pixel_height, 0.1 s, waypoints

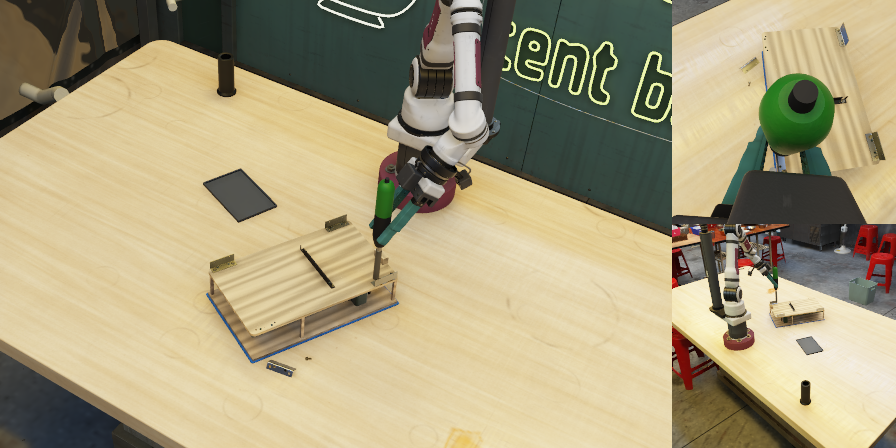R 138 1102 1237, -54 82 -18, -32 0 95, 30. Camera 1301, 4 66 75, 100 -5 0

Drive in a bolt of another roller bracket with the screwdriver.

R380231195500500500470
